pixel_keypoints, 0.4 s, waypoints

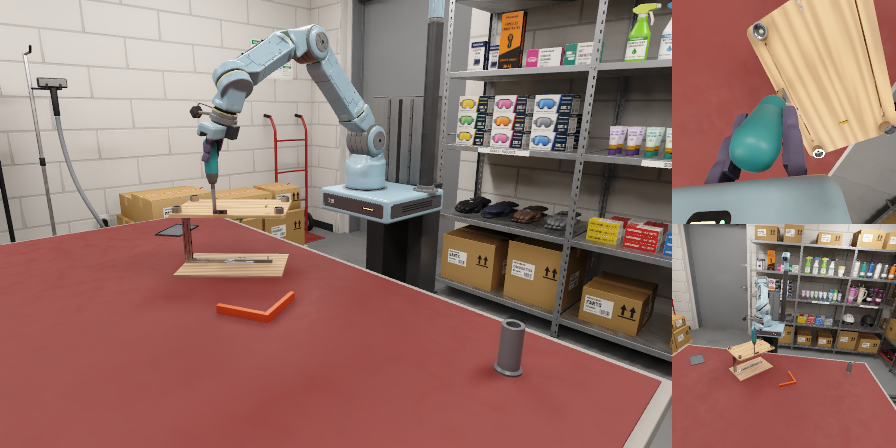R -317 -178 1134, -33 88 33, 25 -25 93, 34. Base. Camera 450, 1 -97 -26

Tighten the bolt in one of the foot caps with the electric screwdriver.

R388312494375380508378379481 B500501500
